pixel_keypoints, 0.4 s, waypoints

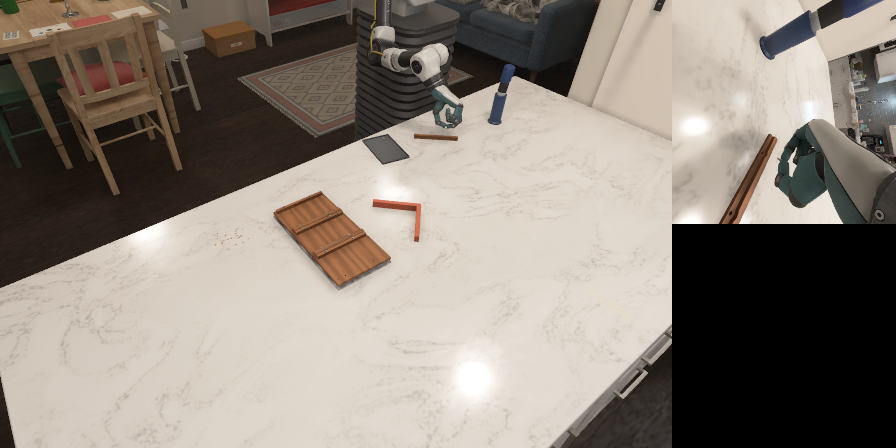R 358 -308 1518, -12 96 25, 99 15 -8, 0, tips 18 40 107, 19 53 108, 6 43 72, -10 41 64, -21 40 58. Base. Camera 832, -1 -74 -67

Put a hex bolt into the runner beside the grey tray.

R614305520604359505612362504t500501499i500499499m500500500r500500500l500500500 B500500500
